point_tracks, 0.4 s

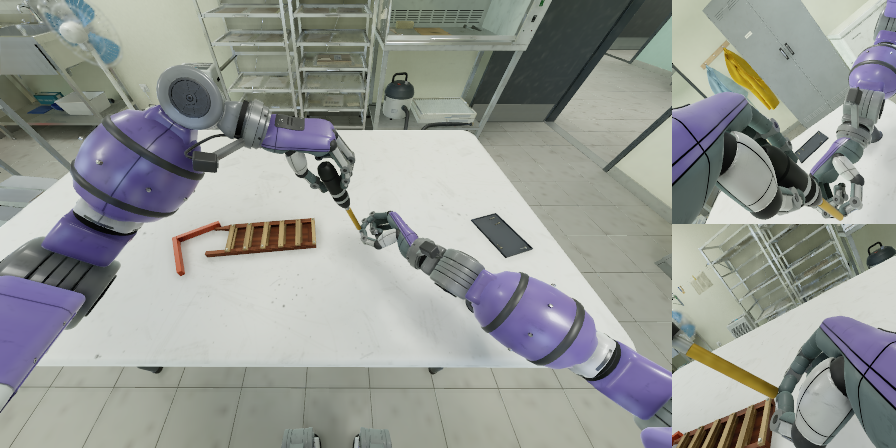R 55 14 535, -90 9 44, 20 -80 57, 0, tips 18 38 106, 19 50 108, 7 43 70, -10 41 62. L -3 -74 394, 40 51 76, -91 29 29, 22, tips 15 -24 125, 24 -62 125, 6 -61 125, -10 -43 56. Base. Head 0 50. Camera 1308, 0 -64 -77
0: (410.5, 224.4, 0.482)
1: (357.5, 232.3, 0.529)
2: (358.7, 225.5, 0.540)
3: (0.018, 0.038, 0.106)
4: (0.019, 0.050, 0.108)
5: (0.007, 0.043, 0.070)
6: (-0.010, 0.041, 0.062)
10: (297.1, 122.7, 0.303)
11: (322.7, 184.9, 0.400)
12: (344.5, 176.7, 0.388)
13: (0.015, -0.024, 0.125)
14: (0.024, -0.062, 0.125)
15: (0.006, -0.061, 0.125)
16: (-0.010, -0.043, 0.056)
base: (0.000, 0.000, 0.000)
head: (0.000, 0.873)

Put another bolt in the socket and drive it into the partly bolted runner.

0: (409.2, 229.5, 0.503)
1: (356.0, 232.4, 0.530)
2: (356.8, 225.3, 0.541)
3: (0.018, 0.039, 0.105)
4: (0.019, 0.048, 0.107)
10: (296.9, 122.4, 0.303)
11: (326.5, 183.2, 0.398)
12: (340.4, 178.0, 0.390)
13: (0.017, -0.047, 0.118)
14: (0.022, -0.053, 0.122)
15: (0.006, -0.049, 0.121)
